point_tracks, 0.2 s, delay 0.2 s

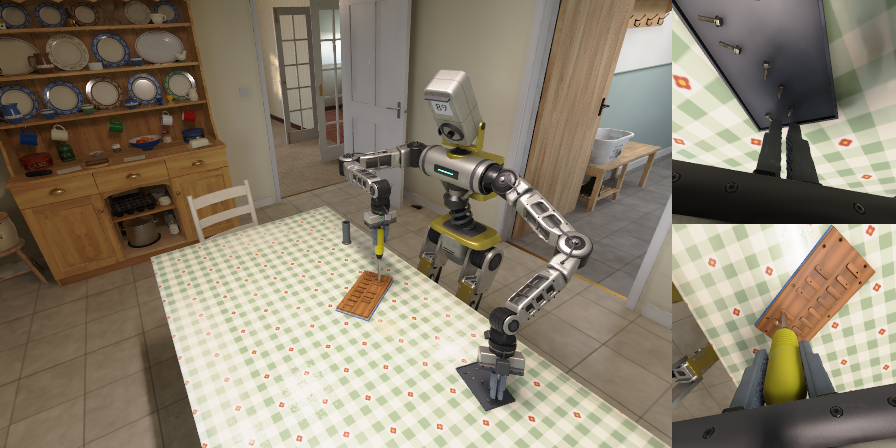R 165 62 1371, 5 88 47, -91 23 -34, 32. L 441 466 1002, -5 99 13, 97 8 -25, 7. Base. Camera 936, -5 -88 -47
0: (379.3, 210.7, 1.314)
1: (385.0, 237.7, 1.379)
2: (372.9, 241.1, 1.362)
10: (500.3, 351.3, 0.986)
11: (500.9, 393.5, 0.999)
12: (490.3, 391.5, 1.005)
base: (0.000, 0.000, 0.000)

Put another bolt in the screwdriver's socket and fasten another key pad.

0: (379.2, 212.2, 1.317)
1: (381.3, 240.1, 1.376)
2: (376.7, 241.5, 1.370)
10: (500.1, 354.0, 0.990)
11: (501.2, 396.1, 1.002)
12: (490.1, 394.1, 1.009)
